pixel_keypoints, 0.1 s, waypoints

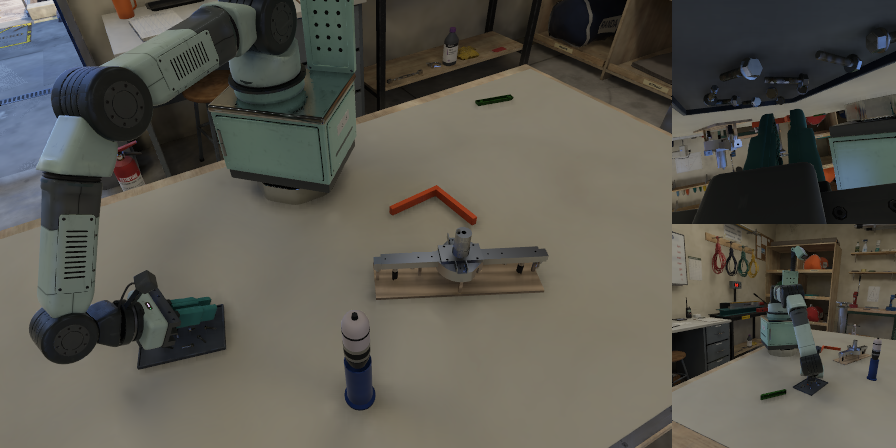R -231 151 799, 69 -1 73, -63 -49 60, 12. Camera 670, -7 -73 -68

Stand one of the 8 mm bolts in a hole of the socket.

R304641506376634505368618505
